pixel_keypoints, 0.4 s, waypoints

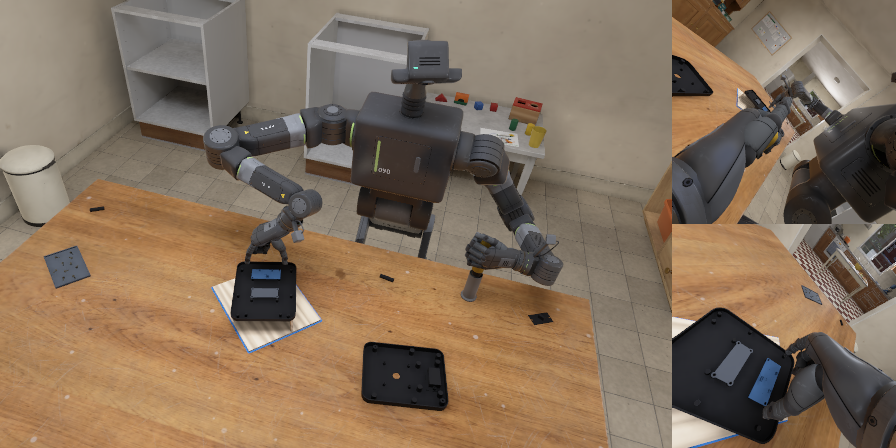R -197 103 1422, -7 76 64, -100 -2 -9, 61, tips 15 -5 124, 15 98 125, 6 43 74, -10 40 66, -21 39 59. L 385 30 1436, -61 -59 53, 78 -30 55, 0, tips 64 -96 79, 22 -53 85, 5 -49 83, -12 -50 83, -30 -59 85. Base. Camera 1126, 7 -76 -65

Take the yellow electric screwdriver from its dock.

R429505500442554500416554500t500500500i500500500m500500500r500500500l500500500 L665554500634512499630515499t501500501i500501498m500501496r500502496l500502499 B500500500
